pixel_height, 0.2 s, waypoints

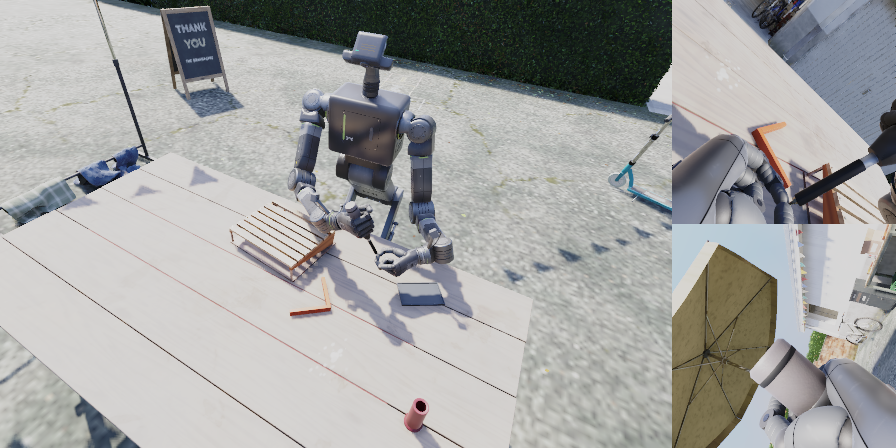R 156 635 818, 86 -51 6, 1 -10 -100, 0, tips 35 63 103, 20 36 70, 6 34 70, -9 30 66, -21 29 65. L 176 829 824, -87 13 47, 44 -23 87, 0, tips 18 -41 106, 19 -53 107, 7 -45 63, -10 -43 56, -22 -41 51. Base. Camera 948, 3 65 76, 100 -5 0

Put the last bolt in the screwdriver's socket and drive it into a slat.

R376210313500500501500t499504498i502510485m499509488r498513485l500510483 L374254122500500500501t500496498i501505497r500500500l501500501 B500500500
